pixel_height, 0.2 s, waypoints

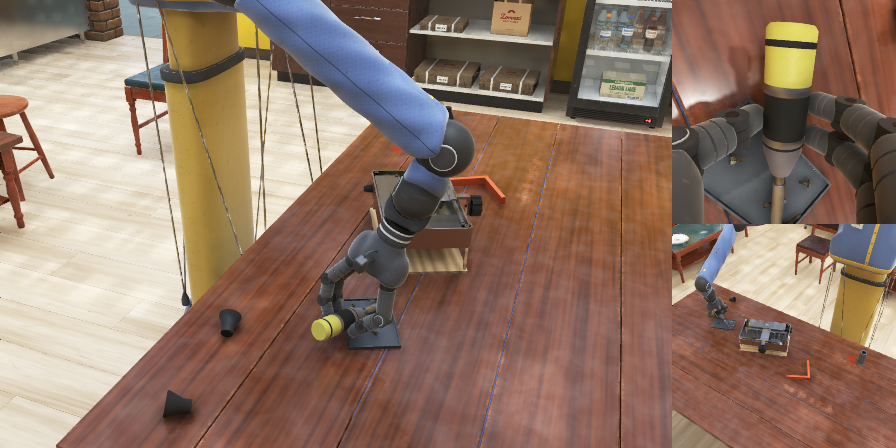R 22 707 933, -42 91 -3, -70 -31 64, 31, tips 0 -27 177, 15 27 178, -15 27 178. Base. Camera 757, 0 48 87, 100 -1 0

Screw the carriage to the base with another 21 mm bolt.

R345316052501500503485t500520492i500483494m500484496 B500500500
